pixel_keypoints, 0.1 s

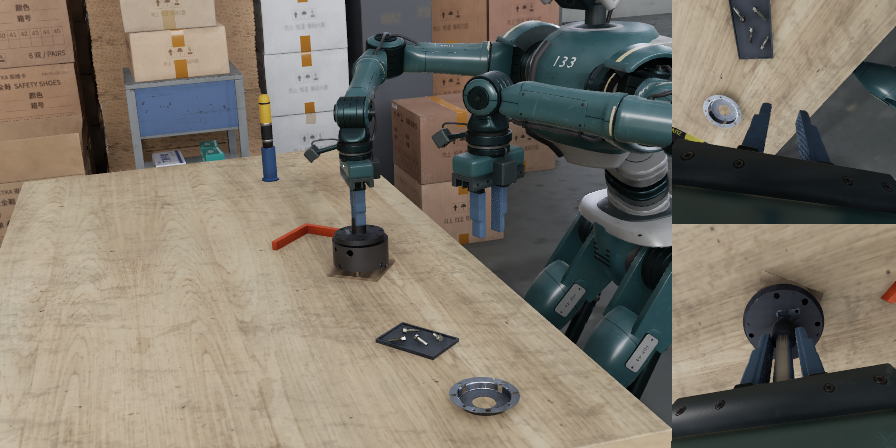R 45 -15 1723, 6 95 32, -17 -31 94, 28. L 238 4 1361, 5 95 32, 81 -23 55, 31. Base. Camera 660, -6 -94 -32

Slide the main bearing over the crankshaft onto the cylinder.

R518402500523494504519486496 L650391500 B500500500
